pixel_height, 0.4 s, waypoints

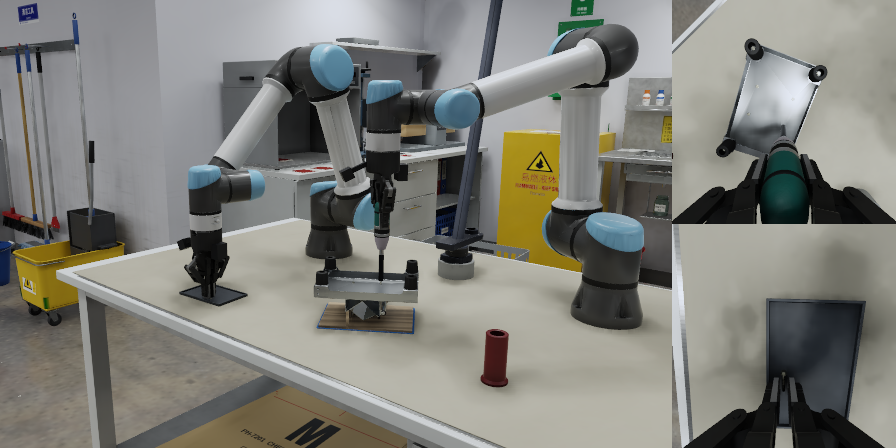R -311 471 1390, 0 100 0, 58 0 81, 8. L 104 274 1304, 0 100 1, -19 -1 98, 35. Camera 503, 0 22 98, 100 0 0

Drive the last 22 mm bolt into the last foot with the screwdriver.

R209287031500500500501 L381217226500500500490
